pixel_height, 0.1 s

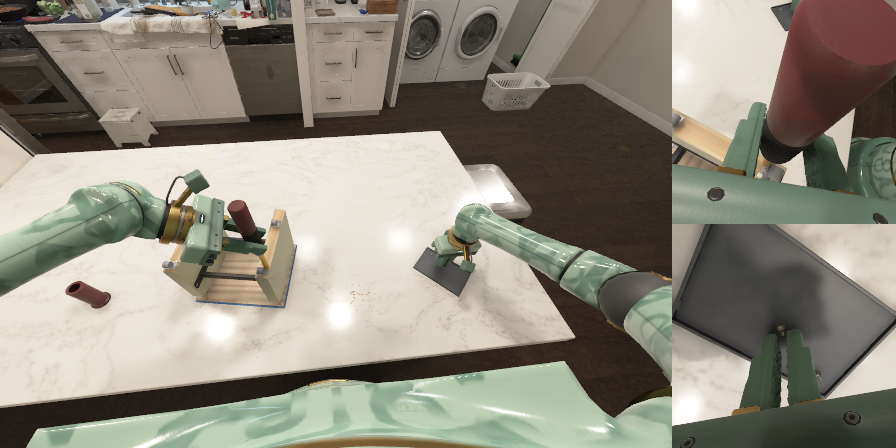R 332 660 357, 0 100 0, -99 0 -11, 7. L -148 385 255, 76 63 18, 23 0 -97, 29. Base. Camera 680, 0 79 61, 100 0 0

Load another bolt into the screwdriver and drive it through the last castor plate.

R442262015500500500501 L259241291500500500471 B500500500
